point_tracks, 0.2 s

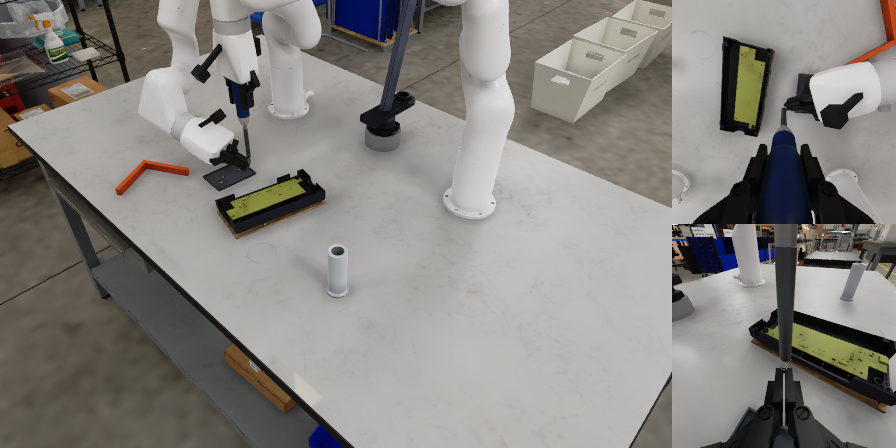R -239 -157 1316, 86 52 -6, -41 60 -68, 2. L -213 -288 1184, 0 75 66, -72 -46 52, 34. Camera 818, 0 -75 -66
0: (198.4, 135.6, 1.322)
1: (241.2, 157.7, 1.323)
2: (236.6, 162.3, 1.308)
10: (233.5, 41.8, 1.105)
11: (232.7, 90.3, 1.198)
12: (247.7, 98.3, 1.170)

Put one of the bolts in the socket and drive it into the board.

0: (198.4, 135.5, 1.322)
1: (241.0, 157.9, 1.322)
2: (236.8, 162.1, 1.309)
10: (232.9, 43.1, 1.108)
11: (236.7, 93.8, 1.193)
12: (242.3, 96.8, 1.182)
